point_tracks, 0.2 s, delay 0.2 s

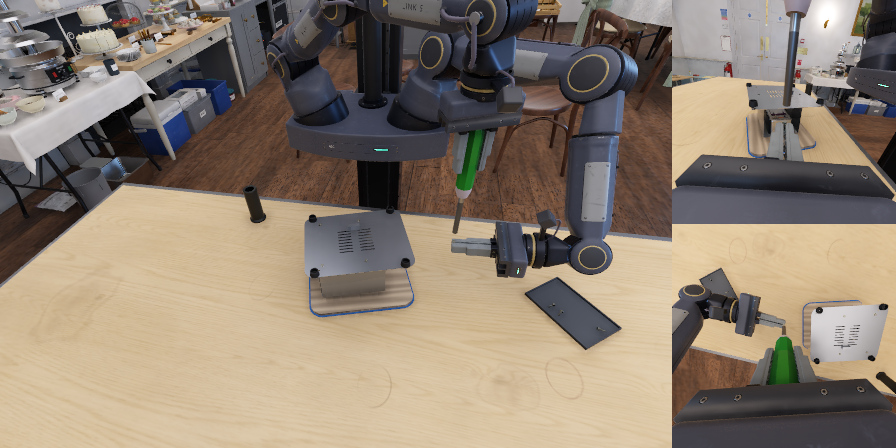R 224 -102 585, 8 75 66, -99 13 -2, 27. L 249 45 713, -95 -4 30, 26 -66 71, 2. Camera 657, -8 -75 -66
0: (481.7, 91.6, 0.506)
1: (481.5, 160.8, 0.585)
2: (454.1, 164.3, 0.584)
10: (521.6, 248.7, 0.677)
11: (456.5, 241.2, 0.721)
12: (456.4, 248.6, 0.706)

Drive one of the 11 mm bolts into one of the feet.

0: (481.7, 91.0, 0.505)
1: (473.6, 161.4, 0.585)
2: (461.9, 162.9, 0.584)
10: (519.6, 252.5, 0.684)
11: (455.8, 241.5, 0.721)
12: (455.7, 248.4, 0.707)
